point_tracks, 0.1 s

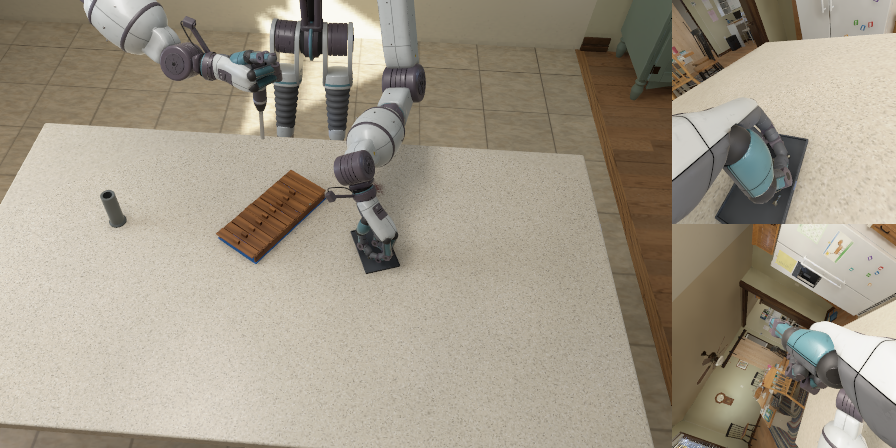R -109 -371 1420, 93 -31 17, 36 76 -54, 0, tips 87 116 98, 31 50 86, 7 48 79. L 96 87 1696, -15 75 65, -81 -47 36, 0, tips 24 -50 133, 28 -65 135, 9 -55 81. Base. Camera 1376, 1 -63 -77
0: (235.8, 73.1, 1.400)
1: (285.5, 55.9, 1.426)
2: (288.2, 61.4, 1.415)
3: (0.087, 0.116, 0.098)
4: (0.031, 0.050, 0.086)
5: (0.007, 0.048, 0.079)
10: (379.1, 221.9, 1.618)
11: (367.5, 253.5, 1.699)
12: (373.6, 257.1, 1.692)
13: (0.024, -0.050, 0.133)
14: (0.028, -0.065, 0.135)
15: (0.009, -0.055, 0.081)
base: (0.000, 0.000, 0.000)

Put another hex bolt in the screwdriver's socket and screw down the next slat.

0: (235.8, 72.5, 1.399)
1: (285.5, 55.6, 1.426)
2: (288.3, 61.1, 1.415)
3: (0.083, 0.118, 0.098)
4: (0.032, 0.051, 0.083)
5: (0.007, 0.049, 0.075)
10: (380.3, 217.5, 1.609)
11: (368.5, 249.5, 1.691)
12: (374.8, 253.2, 1.683)
13: (0.024, -0.052, 0.132)
14: (0.028, -0.064, 0.134)
15: (0.009, -0.055, 0.084)
